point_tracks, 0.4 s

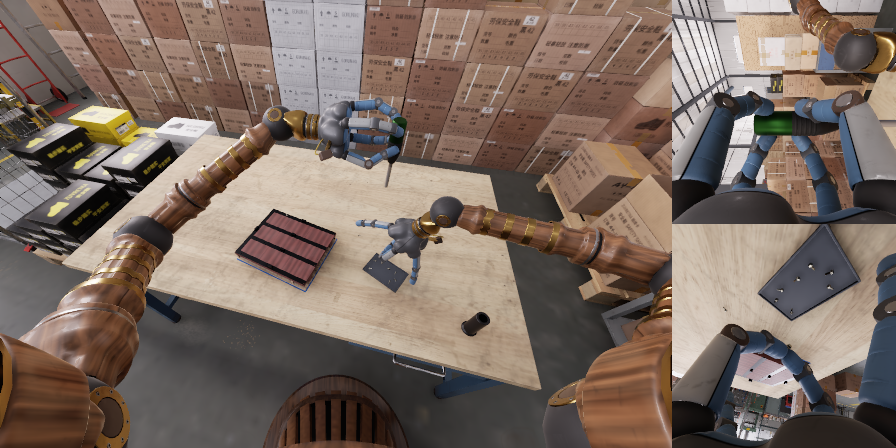R 168 100 845, -41 46 79, -61 50 -61, 0, tips 0 -8 162, 134 0 167, 0 8 162, -134 0 167. L 138 -208 573, 98 14 -11, -13 99 10, 43, tips 0 33 177, 32 1 177, -1 -30 177, -30 -1 177. Base. Head 0 50. Camera 834, 0 -64 -77
0: (405.4, 237.4, 0.751)
1: (384.7, 250.1, 0.851)
2: (381.9, 253.4, 0.839)
3: (0.000, -0.008, 0.162)
4: (0.134, 0.000, 0.167)
5: (0.000, 0.008, 0.162)
6: (-0.134, 0.000, 0.167)
10: (343.1, 129.4, 0.586)
11: (391.3, 148.2, 0.576)
12: (395.5, 120.9, 0.570)
13: (0.000, 0.033, 0.177)
14: (0.032, 0.001, 0.177)
15: (-0.001, -0.030, 0.177)
16: (-0.030, -0.001, 0.177)
base: (0.000, 0.000, 0.000)
head: (0.001, 0.874)

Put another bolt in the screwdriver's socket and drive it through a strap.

0: (413.2, 235.2, 0.745)
1: (385.6, 245.2, 0.838)
2: (381.9, 245.6, 0.826)
3: (0.000, -0.007, 0.161)
5: (0.000, 0.007, 0.161)
10: (343.1, 129.3, 0.586)
11: (391.8, 144.9, 0.575)
12: (395.0, 124.0, 0.570)
13: (-0.003, 0.011, 0.165)
14: (-0.001, -0.018, 0.156)
15: (0.018, 0.004, 0.155)
16: (0.001, 0.017, 0.158)
head: (-0.002, 0.875)
